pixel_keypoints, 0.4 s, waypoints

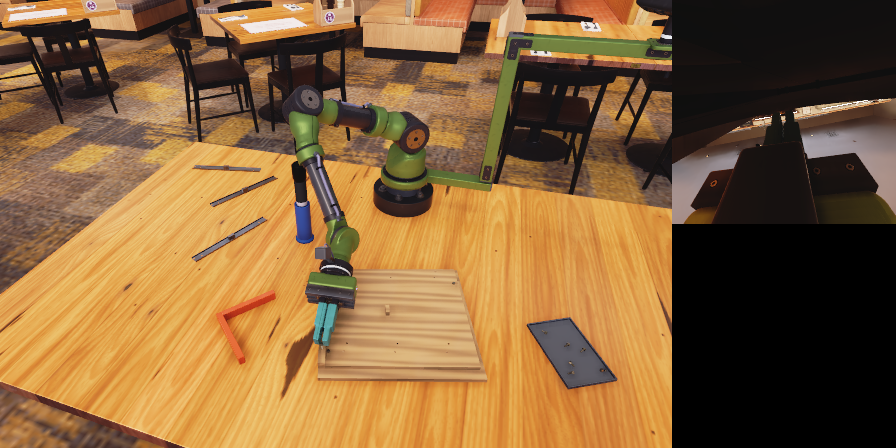R -26 212 820, -18 82 -55, 98 11 -17, 6. Camera 720, -2 -80 -60

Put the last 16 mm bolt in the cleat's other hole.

R497583501481666501490669502
